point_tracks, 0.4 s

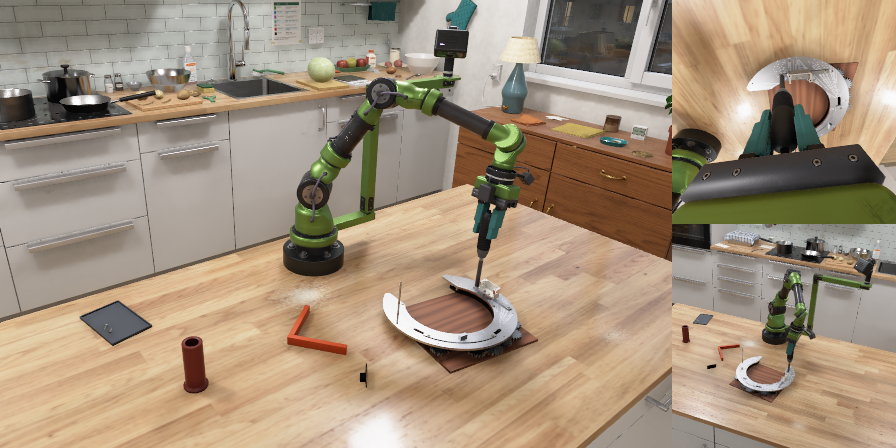R 354 16 1305, -16 93 33, 60 36 -72, 30. Camera 747, 3 -91 -42
0: (497.5, 181.4, 1.265)
1: (476.1, 225.9, 1.323)
2: (493.0, 233.7, 1.287)

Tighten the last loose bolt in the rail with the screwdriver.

0: (496.9, 183.0, 1.267)
1: (480.8, 229.8, 1.314)
2: (487.5, 232.9, 1.300)
